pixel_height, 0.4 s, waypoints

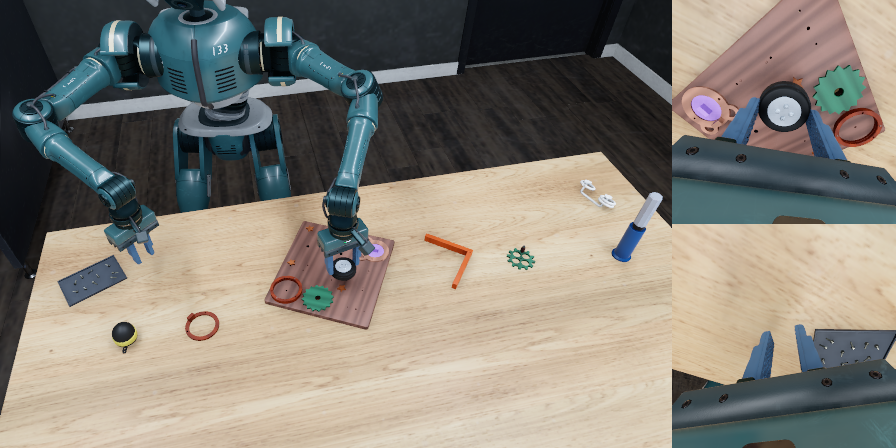R -487 965 841, 0 100 0, -63 0 -78, 28. L 10 967 808, 0 100 0, -91 0 -42, 59. Base. Camera 1044, 0 72 70, 100 1 0

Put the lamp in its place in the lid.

R143253080500500500500 L342263077500500500490 B501489494
